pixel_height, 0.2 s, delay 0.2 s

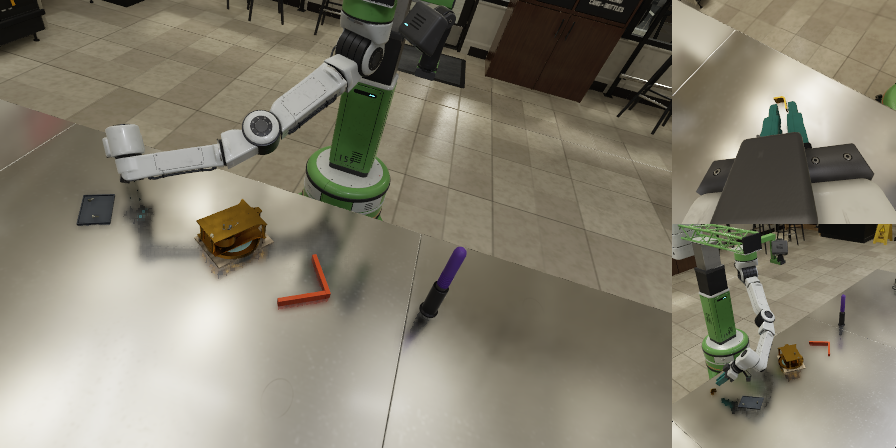R -494 776 1034, -36 64 68, 88 0 47, 13. Base. Camera 846, 12 68 73, 99 -17 0

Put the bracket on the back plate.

R123150060
